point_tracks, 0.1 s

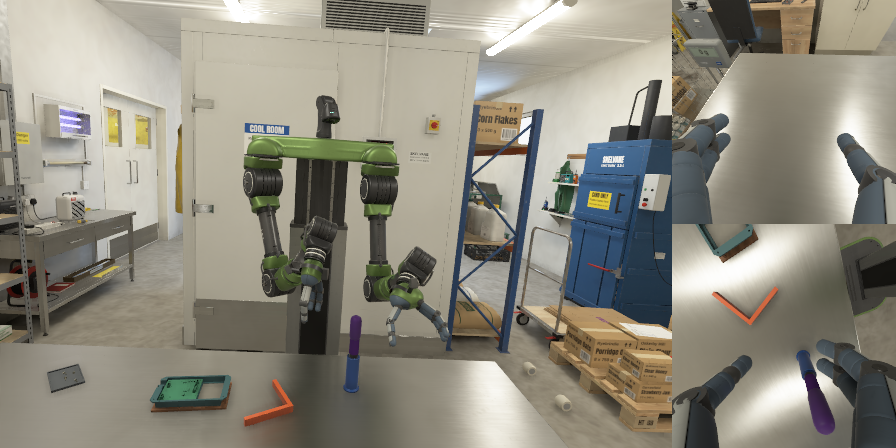R -75 251 1041, -8 98 16, 24 -14 96, 70, tips 0 -44 146, 12 43 147, -12 43 147. L 207 284 910, 14 74 -66, -99 9 -11, 118, tips 0 68 145, 12 -67 146, -12 -67 147. Base. Camera 1433, 6 -98 -17
0: (311.4, 270.0, 1.022)
1: (303.6, 316.3, 0.998)
2: (313.4, 304.7, 1.084)
3: (0.000, -0.044, 0.146)
4: (0.012, 0.043, 0.147)
5: (-0.012, 0.043, 0.147)
10: (404.8, 294.7, 0.990)
11: (390.9, 339.6, 0.903)
12: (443.9, 332.8, 0.918)
13: (0.000, 0.068, 0.145)
14: (0.012, -0.067, 0.146)
15: (-0.012, -0.067, 0.147)
base: (0.000, 0.000, 0.000)

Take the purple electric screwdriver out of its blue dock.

0: (333.4, 267.4, 1.027)
1: (330.5, 313.9, 1.003)
2: (331.7, 301.7, 1.091)
3: (0.000, -0.043, 0.146)
4: (0.012, 0.042, 0.147)
5: (-0.012, 0.043, 0.146)
10: (404.4, 295.0, 0.990)
11: (390.9, 340.1, 0.903)
12: (443.8, 332.8, 0.918)
14: (0.012, -0.066, 0.146)
15: (-0.012, -0.066, 0.146)
